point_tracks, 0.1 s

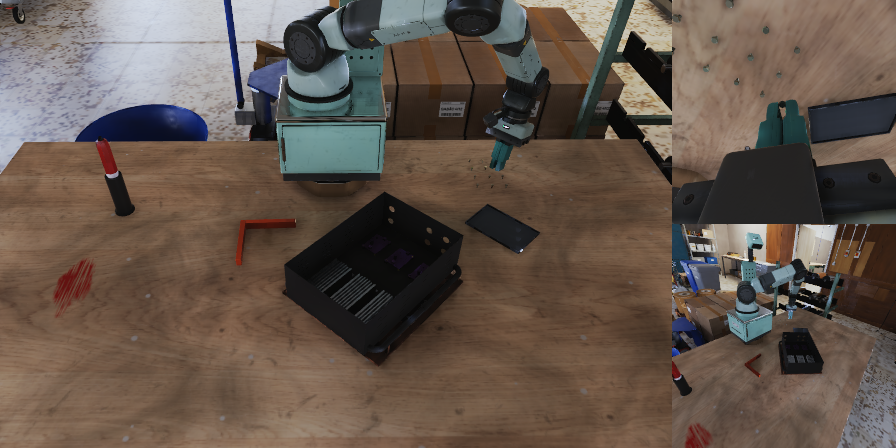R 408 -151 1375, -14 82 55, 71 47 -52, 6. Camera 897, 0 -74 -67
0: (511.9, 119.1, 1.308)
1: (492.3, 161.1, 1.381)
2: (501.1, 165.3, 1.368)

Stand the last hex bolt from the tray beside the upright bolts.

0: (507.6, 115.8, 1.324)
1: (492.5, 155.1, 1.409)
2: (500.6, 159.2, 1.395)
